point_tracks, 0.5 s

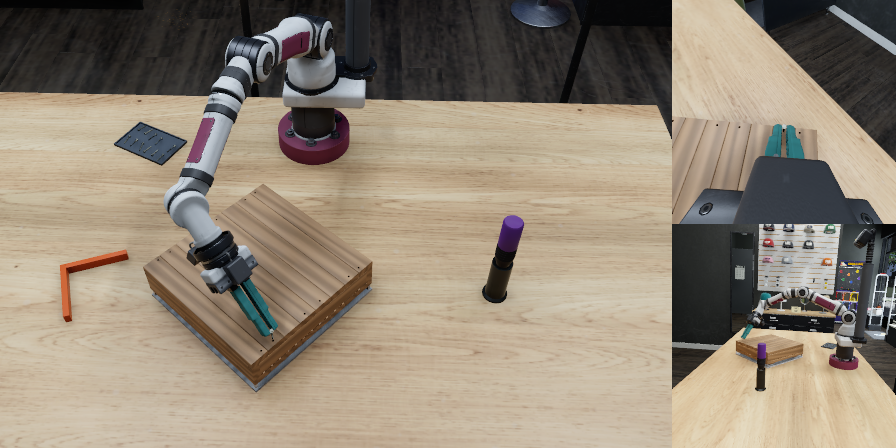R -116 171 1135, 49 82 28, -68 56 -47, 6. Camera 1080, -1 -67 -74
0: (227.4, 267.2, 1.101)
1: (271.5, 320.0, 1.141)
2: (260.1, 329.9, 1.128)

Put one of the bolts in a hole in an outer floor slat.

0: (227.9, 269.8, 1.105)
1: (270.5, 323.4, 1.144)
2: (261.7, 331.1, 1.134)
